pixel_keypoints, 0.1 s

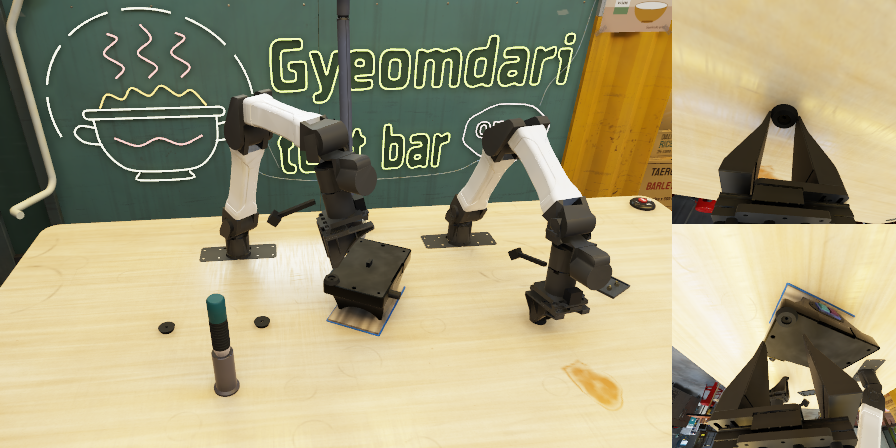R -9 69 1088, 24 87 42, -20 -38 90, 48. L 447 201 1165, 1 91 41, 95 -13 27, 33. Camera 761, 1 -87 -49

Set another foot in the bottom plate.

R480471500 L710557497711628494694633495
